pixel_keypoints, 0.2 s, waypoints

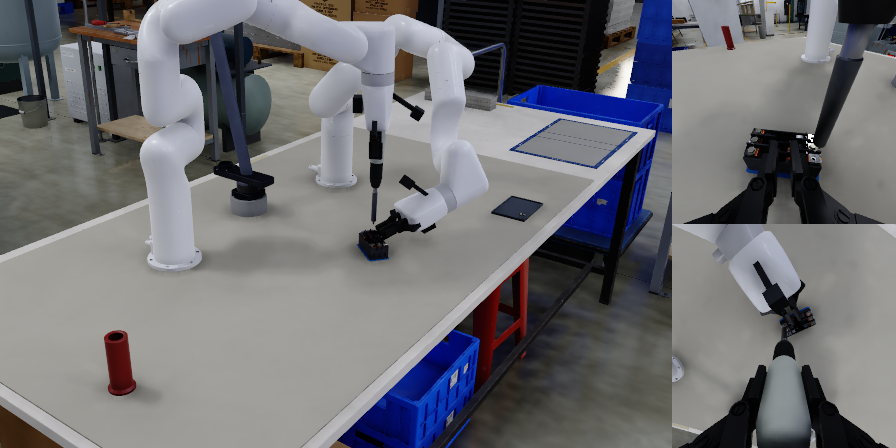R 96 -183 1687, 1 91 41, -16 41 -90, 36. L 127 11 1752, -86 45 -23, -42 -38 83, 13. Camera 788, 2 -91 -41

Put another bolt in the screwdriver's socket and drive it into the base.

R540316502541388493539392512 L591474501547501502555511499
